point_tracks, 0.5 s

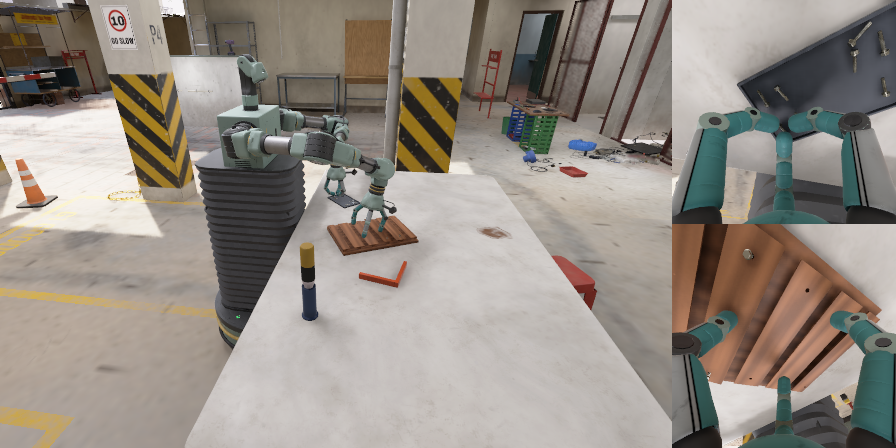R 119 16 1370, -21 89 40, -93 -5 -37, 109, tips 0 -63 147, 54 31 147, -54 31 147. L 2 -145 1743, 0 88 47, 62 37 -69, 12, tips 0 14 133, 12 -7 133, -12 -7 133. Base. Camera 702, 0 -88 -47
0: (373.1, 198.9, 1.322)
1: (379.9, 227.8, 1.394)
2: (350.4, 226.3, 1.346)
3: (0.000, -0.063, 0.147)
4: (0.054, 0.031, 0.147)
5: (-0.054, 0.031, 0.147)
10: (335.3, 171.0, 1.687)
11: (337.4, 195.0, 1.732)
12: (333.4, 193.0, 1.754)
13: (0.000, 0.014, 0.133)
14: (0.012, -0.007, 0.133)
15: (-0.012, -0.007, 0.133)
base: (0.000, 0.000, 0.000)

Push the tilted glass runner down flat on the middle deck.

0: (371.4, 199.1, 1.320)
1: (378.3, 228.1, 1.392)
2: (348.7, 226.6, 1.344)
4: (0.054, 0.031, 0.146)
5: (-0.054, 0.032, 0.147)
14: (0.012, -0.008, 0.132)
